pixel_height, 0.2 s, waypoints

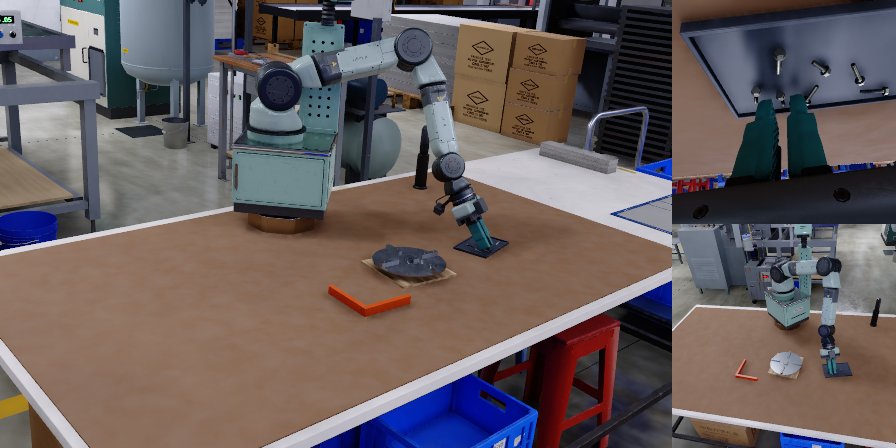R 445 714 1861, 50 82 -28, 49 0 87, 12. Camera 739, 2 35 94, 100 -7 0

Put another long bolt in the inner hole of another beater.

R484243023
